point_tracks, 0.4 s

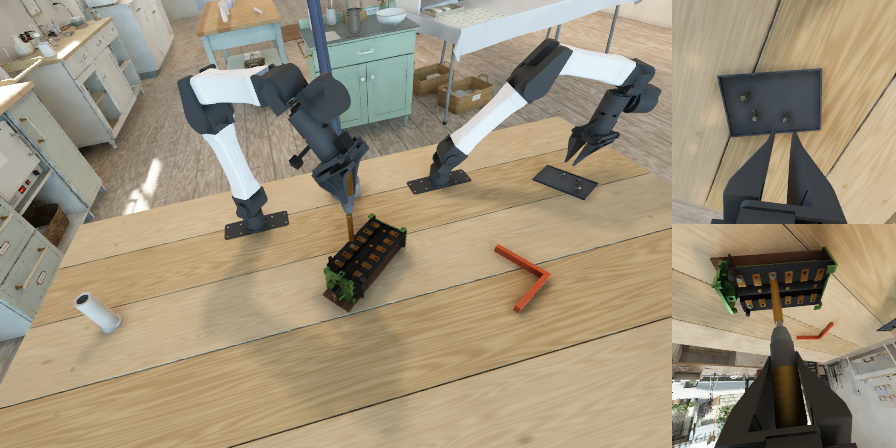R 23 -62 690, 61 73 30, 50 -65 57, 30. L 705 -190 966, -2 75 66, -44 -60 67, 21. Camera 682, -11 -70 -70
0: (310.2, 149.0, 0.654)
1: (340.1, 201.1, 0.676)
2: (351.2, 187.2, 0.704)
10: (592.5, 121.3, 0.886)
11: (564.2, 156.4, 0.980)
12: (577.0, 163.0, 0.952)

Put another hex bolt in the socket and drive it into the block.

0: (310.2, 148.9, 0.654)
1: (340.7, 200.4, 0.677)
2: (350.7, 187.8, 0.703)
10: (591.3, 121.8, 0.892)
11: (563.3, 156.7, 0.986)
12: (576.0, 163.1, 0.959)
